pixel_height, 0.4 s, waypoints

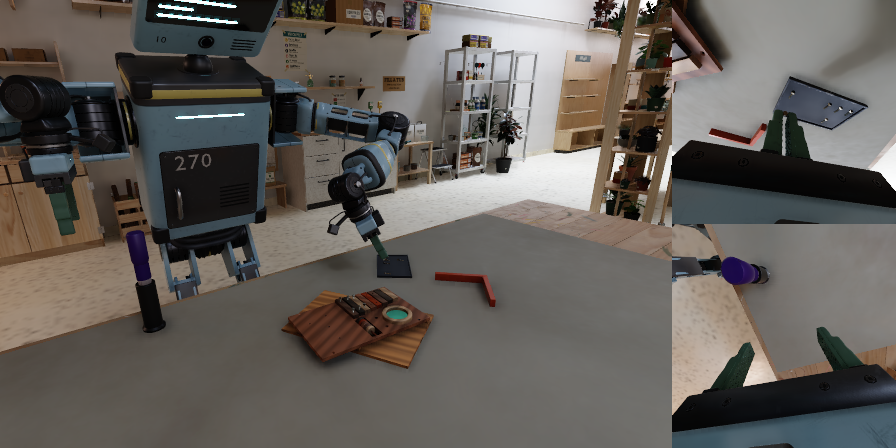R -485 190 644, 0 100 0, 49 0 -87, 85. L 113 399 947, 46 89 3, -4 -1 100, 6. Base. Camera 472, -1 31 95, 100 3 0

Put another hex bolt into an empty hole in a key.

R069220282 L379258088497495549494 B500500500
